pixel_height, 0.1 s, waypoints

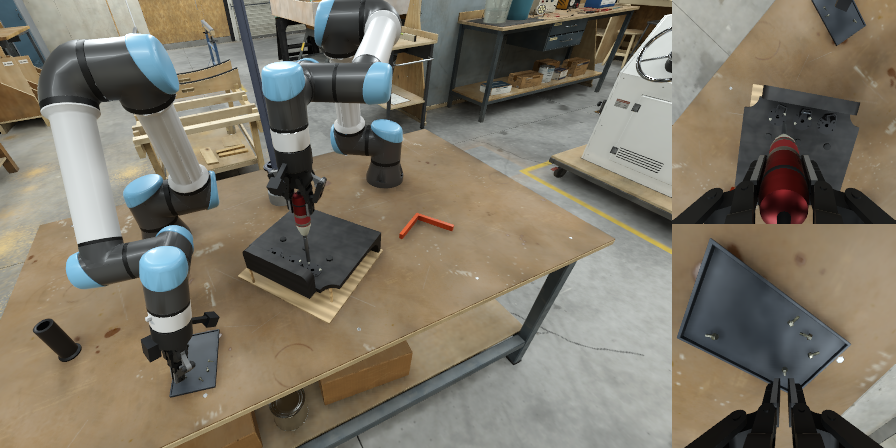R -376 681 364, -18 97 -19, 74 0 -68, 8. L -104 443 629, 0 100 0, -93 0 37, 37. Camera 724, -3 63 78, 100 5 0

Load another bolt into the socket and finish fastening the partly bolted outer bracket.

R177371039500501500501 L299203282500500500490
